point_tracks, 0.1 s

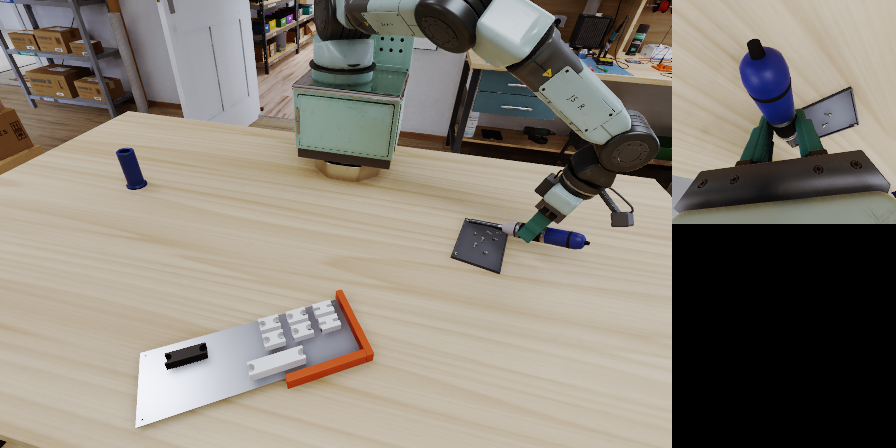R 394 12 711, -22 63 75, -73 40 -55, 32. Camera 1247, 3 -79 -61
0: (573.3, 187.0, 0.621)
1: (535.6, 223.8, 0.725)
2: (524.6, 234.4, 0.696)

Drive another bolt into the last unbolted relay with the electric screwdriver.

0: (569.1, 186.7, 0.625)
1: (529.2, 226.5, 0.721)
2: (524.8, 230.6, 0.709)
